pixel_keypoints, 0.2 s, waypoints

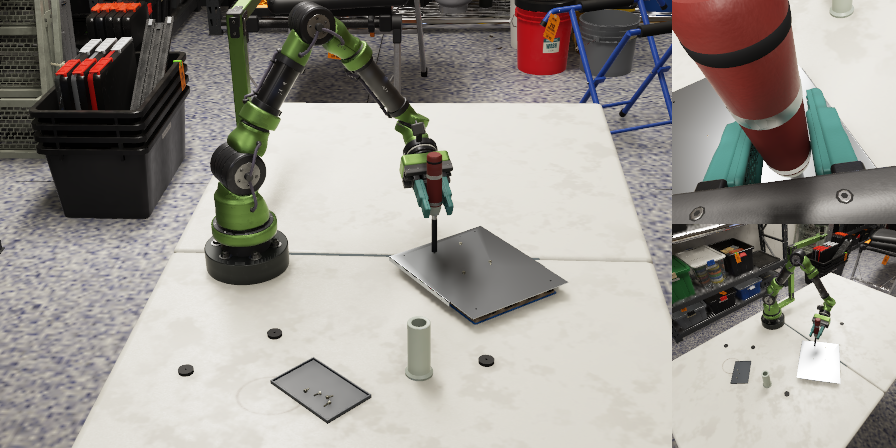R 196 -31 1913, 18 80 -58, -98 12 -14, 34. Camera 1019, -4 -88 -47

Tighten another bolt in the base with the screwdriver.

R585405500604475499594477502
